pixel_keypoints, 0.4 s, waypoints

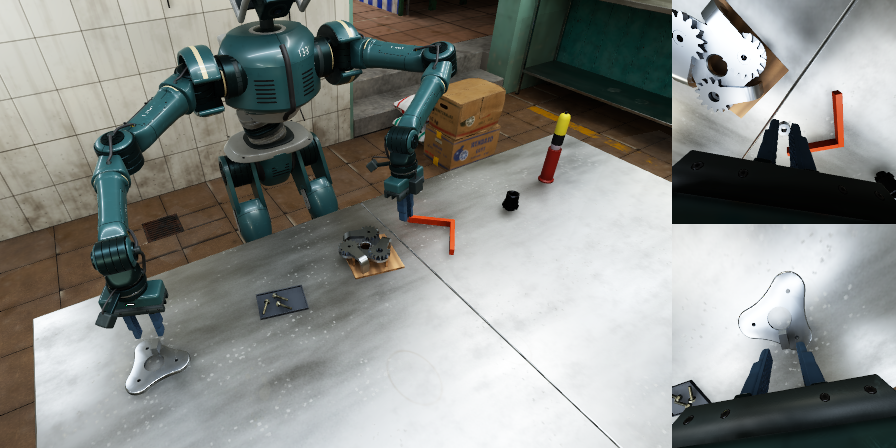R -387 220 926, 3 78 62, -99 10 -8, 34. L 183 -26 1172, 13 83 55, 65 -49 58, 15. Base. Camera 806, -3 -79 -62

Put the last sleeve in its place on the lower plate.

R295597500327654500300659500 L542452458549511455545517462 B500500500
